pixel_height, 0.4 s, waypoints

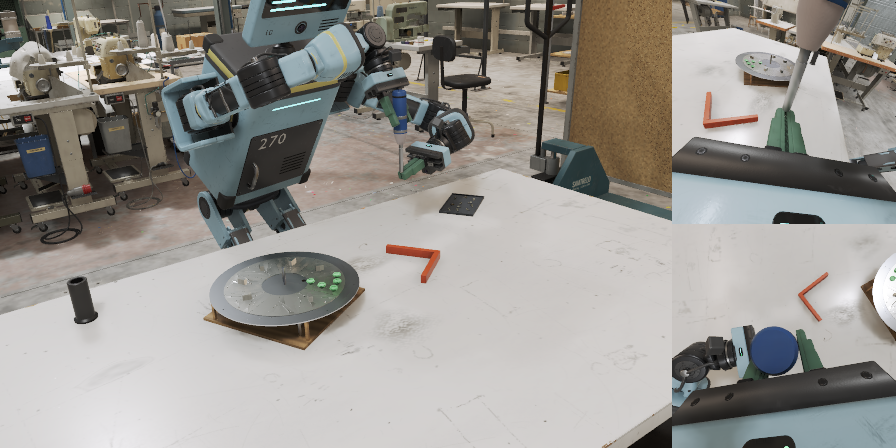R 138 347 1441, 34 86 -37, -74 0 -67, 34. L 146 489 1448, -71 26 -65, -67 0 74, 2. Base. Camera 645, -2 39 92, 100 6 0

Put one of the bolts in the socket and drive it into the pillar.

R400120294500500500466 L403173157490500511498 B500500500
